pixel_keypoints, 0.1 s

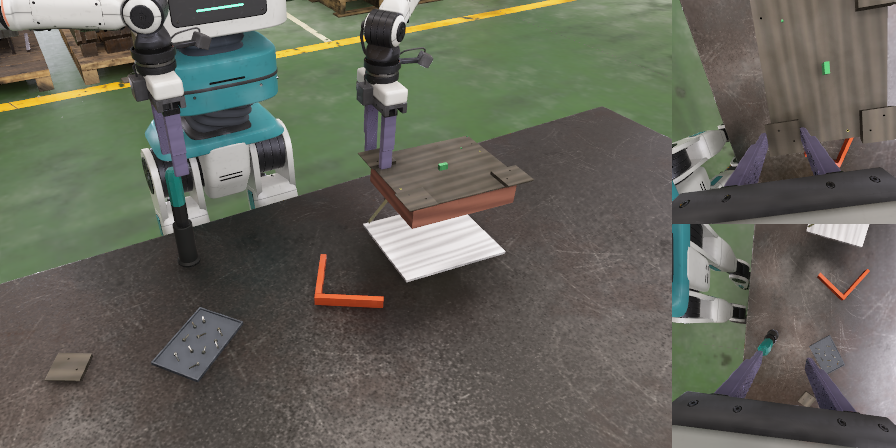R -290 -119 1057, 1 81 59, 47 52 -71, 78. L 86 -143 1212, 0 80 60, 38 55 -74, 58. Base. Camera 802, 0 -81 -59

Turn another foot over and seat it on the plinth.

R326306500 L543314500551412495530380505 B500500500
